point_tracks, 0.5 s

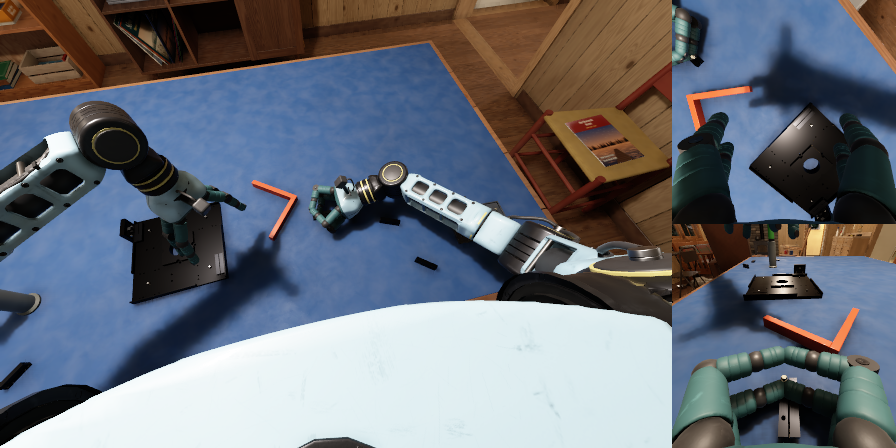R -65 -23 647, -91 35 21, -24 -87 43, 0, tips 19 -5 109, 19 6 109, -19 5 108, -19 -5 108. L -243 7 506, 18 53 83, -52 76 -38, 112, tips 19 66 131, 19 -66 131, -19 -66 131, -19 66 131. Base. Camera 1358, 0 -44 -90
0: (353.5, 195.8, 0.621)
1: (309.7, 217.3, 0.642)
2: (308.2, 210.5, 0.651)
3: (0.019, -0.005, 0.109)
4: (0.019, 0.006, 0.109)
5: (-0.019, 0.005, 0.108)
6: (-0.019, -0.005, 0.108)
10: (166.7, 186.6, 0.407)
11: (185.7, 253.6, 0.482)
12: (233.3, 201.6, 0.531)
13: (0.019, 0.066, 0.131)
14: (0.019, -0.066, 0.131)
15: (-0.019, -0.066, 0.131)
16: (-0.019, 0.066, 0.131)
base: (0.000, 0.000, 0.000)

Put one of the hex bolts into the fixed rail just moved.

0: (356.9, 199.5, 0.640)
1: (311.1, 216.4, 0.641)
2: (309.6, 209.5, 0.649)
3: (0.019, 0.001, 0.105)
4: (0.019, -0.003, 0.102)
5: (-0.019, -0.002, 0.103)
6: (-0.019, 0.002, 0.103)
10: (166.9, 186.5, 0.407)
11: (185.8, 253.5, 0.482)
12: (233.3, 201.5, 0.531)
